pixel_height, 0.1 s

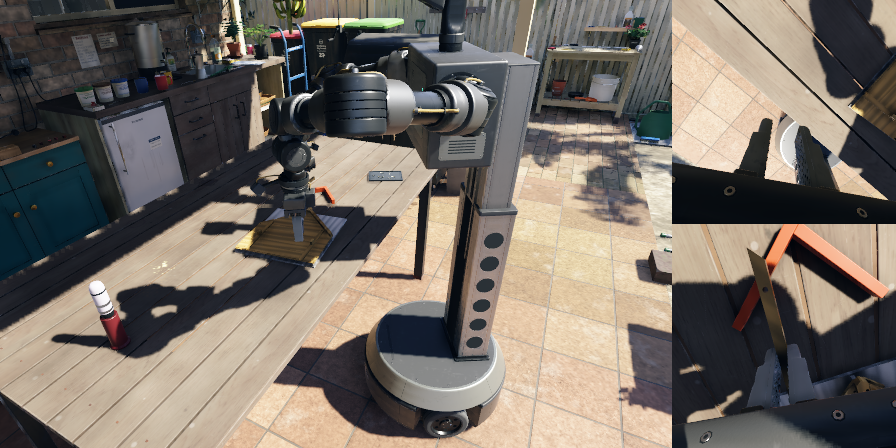R -161 695 1471, 0 100 0, 87 0 -49, 9. L -111 529 847, 0 100 0, -2 0 100, 25. Base. Camera 767, -2 51 86, 100 4 0

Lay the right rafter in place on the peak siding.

R296189072500522500491 L298231239500500500500 B500500500
